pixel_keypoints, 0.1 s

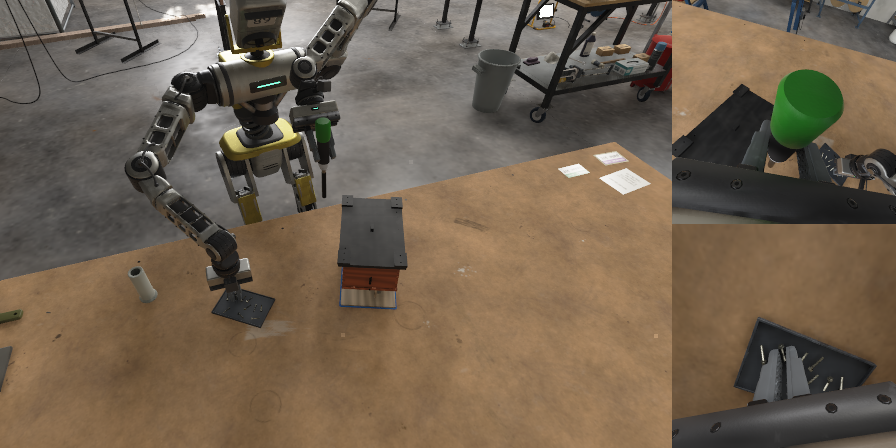R -280 200 1137, 0 71 71, 95 -21 22, 7. L -27 -164 966, 25 96 -9, -95 22 -23, 29. Base. Camera 960, 0 -71 -71

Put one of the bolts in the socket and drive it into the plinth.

R392565500393608499405602501 L475324500484397503491394496 B500500500
